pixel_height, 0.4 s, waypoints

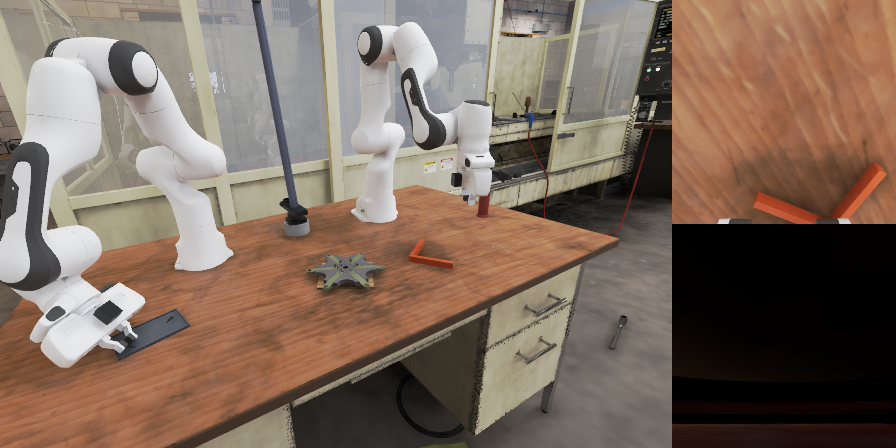R -489 454 560, 70 71 -12, 17 0 99, 13. L 394 302 957, 0 100 0, -3 0 -100, 30. Camera 473, -2 35 94, 100 6 0

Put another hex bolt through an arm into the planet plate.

R124338024500500500487 L467198170
